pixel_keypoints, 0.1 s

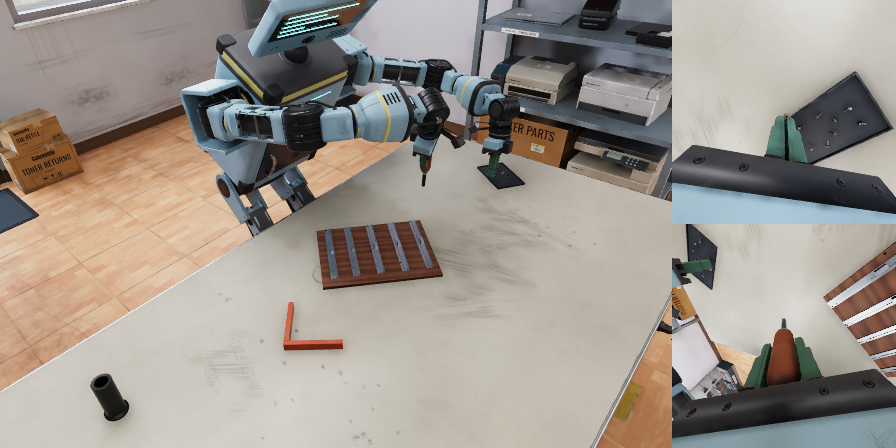R 250 -183 1334, 10 46 88, -40 83 -39, 31. L 508 -167 1568, -3 89 46, 66 -32 68, 2. Base. Camera 851, -5 -81 -59

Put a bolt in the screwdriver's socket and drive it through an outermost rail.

R591360499589396495587404504 L649371498642425490641426493
